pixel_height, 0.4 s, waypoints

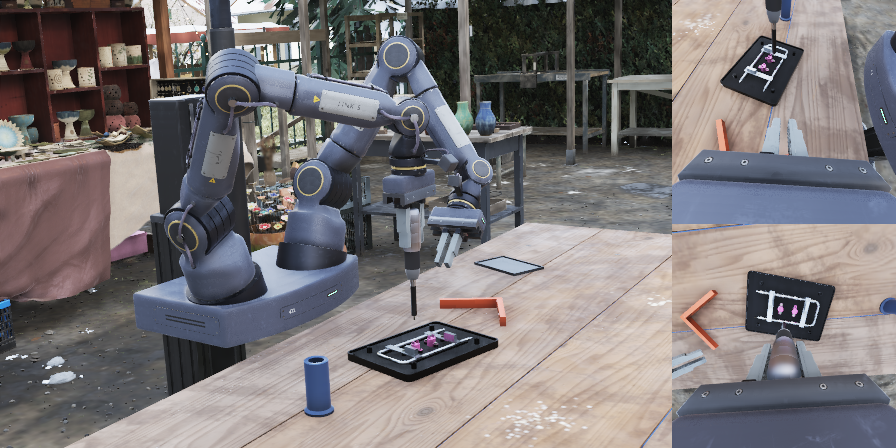R 117 371 1566, 0 100 0, -58 -1 -81, 35. L 198 469 1768, -38 67 -63, -86 0 52, 10. Base. Camera 583, -1 21 98, 100 6 0

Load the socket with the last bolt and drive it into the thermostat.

R415256189500500500465 L463244139532500481500 B500500500
